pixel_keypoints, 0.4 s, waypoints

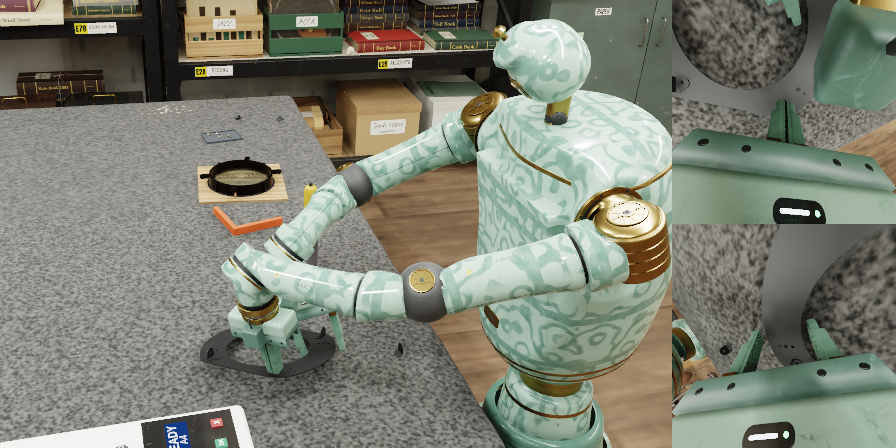R -26 236 1552, 29 92 26, -96 28 9, 62. L -109 249 1436, 15 83 54, 89 12 -44, 1. Base. Camera 975, 4 -88 -47

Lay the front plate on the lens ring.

R467598500496678501475687499 L424629500442709501434707499
